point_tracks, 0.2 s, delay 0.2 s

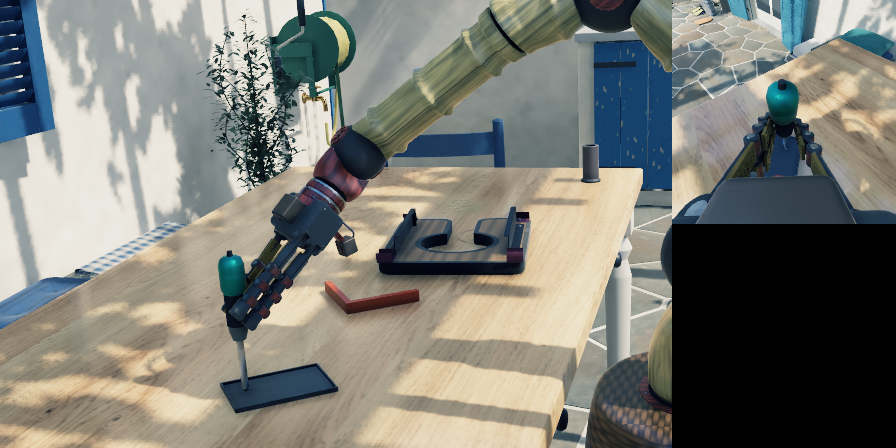R -130 114 1378, -58 78 -22, -55 -19 81, 30. Base. Camera 591, -8 -96 -26
0: (292.8, 237.1, 1.404)
1: (250.2, 309.8, 1.358)
2: (233.1, 300.6, 1.399)
base: (0.000, 0.000, 0.000)

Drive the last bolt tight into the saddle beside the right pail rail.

0: (288.4, 236.9, 1.417)
1: (246.6, 307.9, 1.373)
2: (238.0, 304.8, 1.388)
